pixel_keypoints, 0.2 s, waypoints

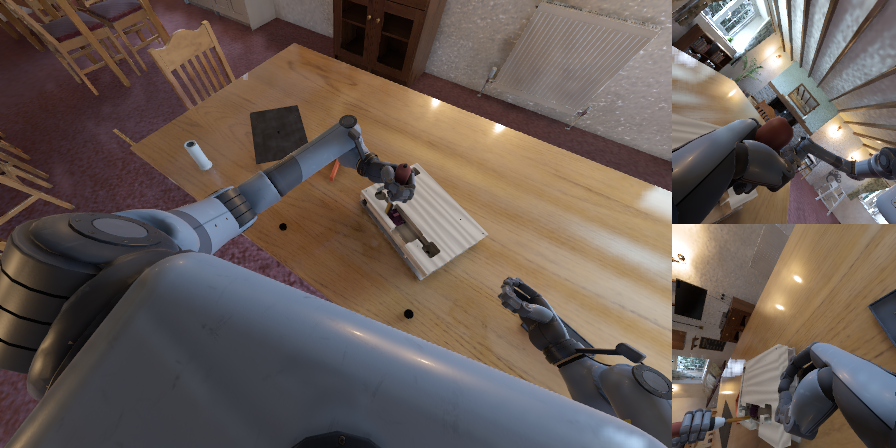R 378 138 523, -74 -59 31, 55 -28 79, 0, tips 18 39 107, 24 50 109, 6 43 72, -13 41 64. L 154 -48 519, 7 87 -48, -100 7 -1, 0, tips 38 -59 105, 24 -37 71, 6 -36 70, -12 -32 65. Base. Head 21 62. Camera 648, 0 -47 -88

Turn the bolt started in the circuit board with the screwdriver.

R717645501t500500500i500500500m500500499r500500500 L556409506562468504571467504t498495497i501493485m501490488r499489486 B500500500
